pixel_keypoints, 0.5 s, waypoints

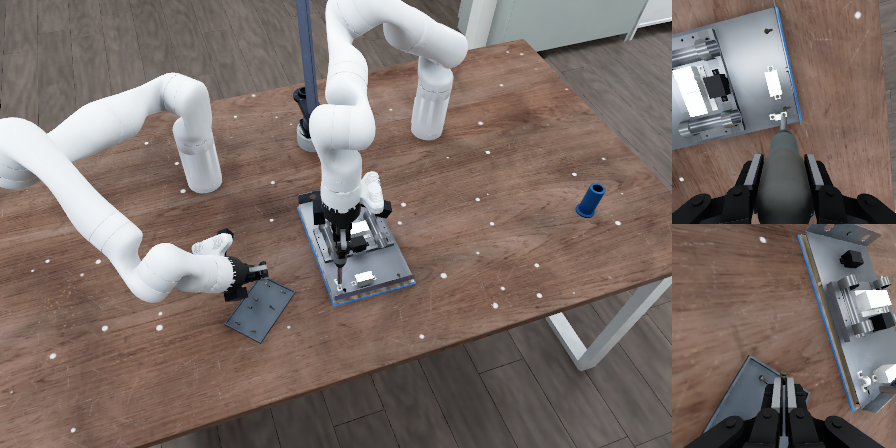R -171 114 1215, 43 10 90, 87 -30 -38, 2. L 9 38 1119, 0 62 78, 9 78 -62, 34. Camera 1096, 1 -62 -78

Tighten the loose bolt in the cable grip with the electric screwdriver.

R389573530426549515431551515 L504468499504531509503519490
